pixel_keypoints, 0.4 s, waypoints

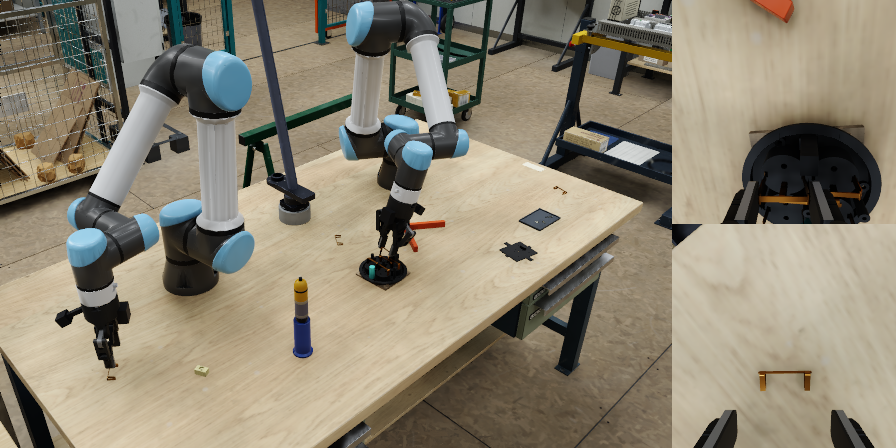R -496 279 1461, 1 85 52, -13 -52 85, 64. L 144 56 1810, -23 85 48, 63 50 -59, 35. Camera 1067, 0 -85 -52

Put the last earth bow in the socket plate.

R266622500273708498280666502 L555478488555538498544524495
